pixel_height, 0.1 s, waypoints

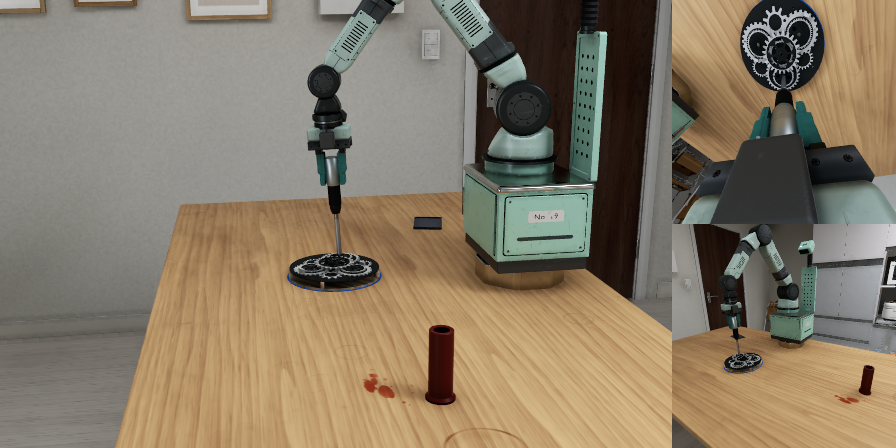R -13 378 1796, 7 100 1, -99 6 14, 34. Camera 594, 0 26 97, 100 2 0

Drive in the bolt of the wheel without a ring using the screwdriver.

R336178216499500505466
